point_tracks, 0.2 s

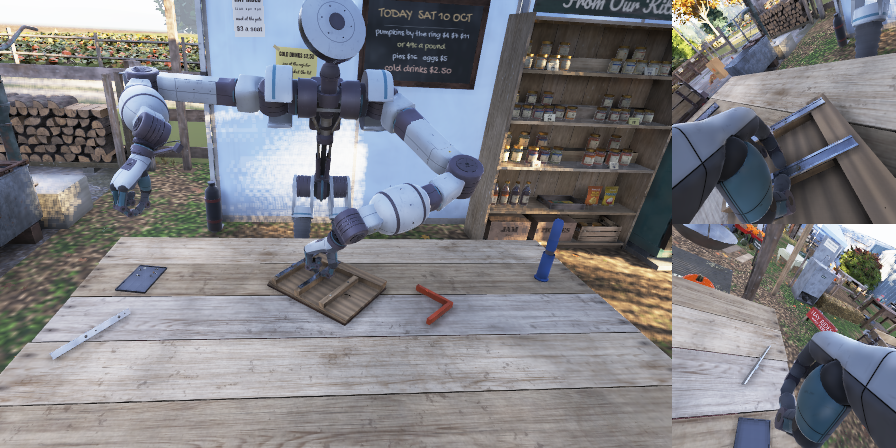R -581 -29 1145, -5 90 43, -43 37 -82, 0, tips 24 50 133, 28 67 135, 9 55 89. L -56 171 1308, -5 91 42, 86 25 -44, 2, tips 24 -42 133, 28 -73 135, 9 -56 78. Base. Camera 750, 5 -90 -43
0: (128.2, 173.8, 1.094)
1: (138.4, 212.0, 1.154)
2: (132.6, 214.4, 1.137)
3: (0.024, 0.050, 0.133)
4: (0.028, 0.067, 0.135)
5: (0.009, 0.055, 0.089)
10: (319.4, 242.4, 1.257)
11: (321.0, 275.3, 1.303)
12: (315.4, 273.3, 1.313)
13: (0.024, -0.042, 0.133)
14: (0.028, -0.073, 0.135)
15: (0.009, -0.056, 0.078)
base: (0.000, 0.000, 0.000)

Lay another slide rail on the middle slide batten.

0: (128.4, 173.8, 1.094)
1: (138.6, 212.0, 1.154)
2: (132.7, 214.4, 1.137)
3: (0.025, 0.051, 0.133)
4: (0.027, 0.066, 0.135)
5: (0.009, 0.055, 0.088)
10: (320.2, 243.0, 1.257)
11: (321.5, 275.8, 1.304)
12: (316.4, 273.9, 1.312)
13: (0.025, -0.049, 0.130)
14: (0.028, -0.065, 0.131)
